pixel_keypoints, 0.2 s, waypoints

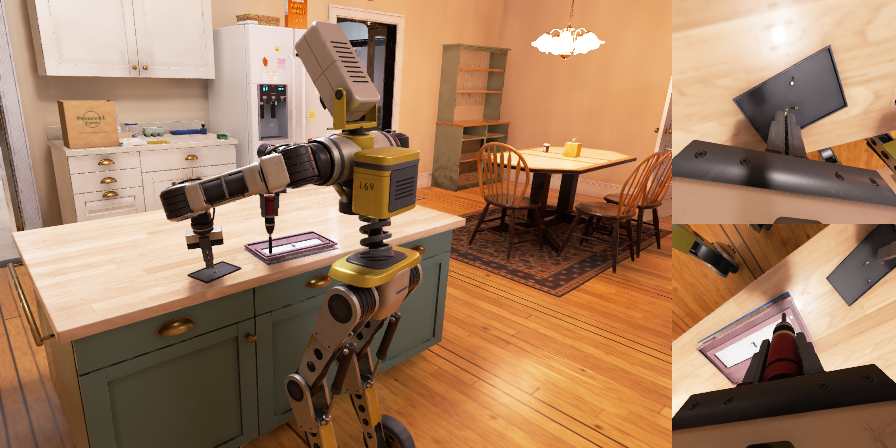R -231 -38 1604, -2 96 29, -94 8 -34, 35. L -412 132 1502, 5 92 39, 97 -15 21, 2. Base. Camera 620, 2 -95 -30

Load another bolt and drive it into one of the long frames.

R432432500436482496430482504 L360513490377554503373555508 B500500499
